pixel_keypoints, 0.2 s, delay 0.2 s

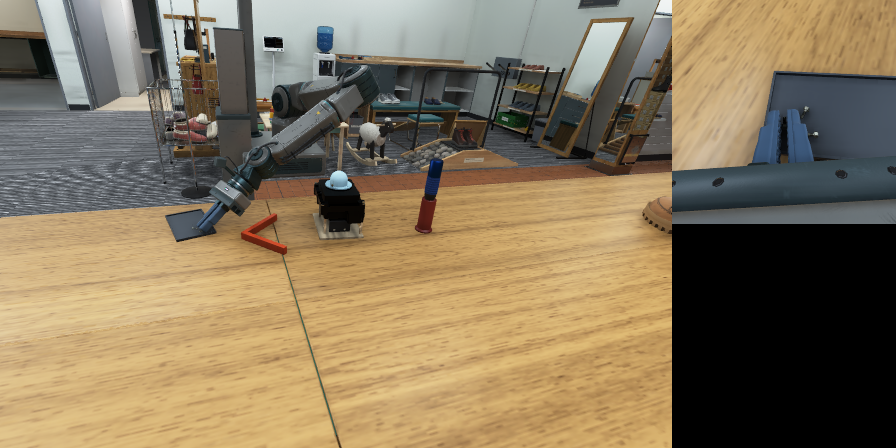R -336 4 885, -62 76 -21, -68 -38 63, 6. Base. Camera 458, 6 -88 -47

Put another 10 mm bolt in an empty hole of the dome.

R404441496373495501371491496 B500500500
